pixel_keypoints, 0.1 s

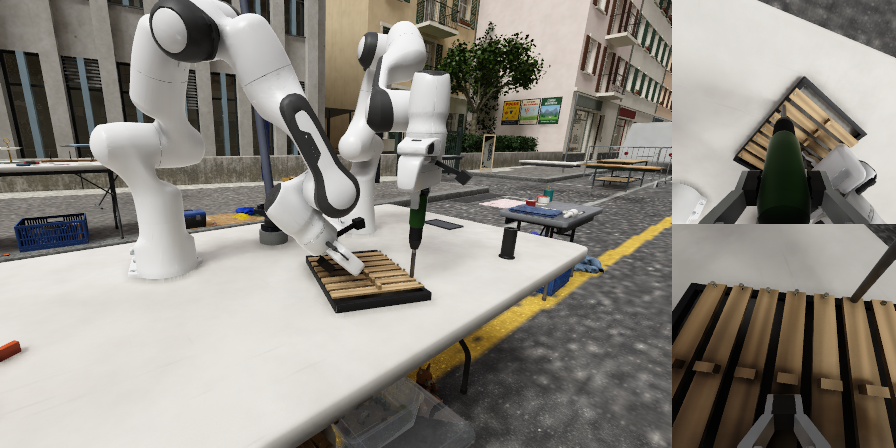R 42 109 846, 65 60 46, 41 23 -88, 0. L 197 -53 767, -3 97 26, -55 20 -81, 38. Camera 355, 2 -97 -25

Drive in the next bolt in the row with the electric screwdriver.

R484523502513561502517565502 L586391503578470508585466497
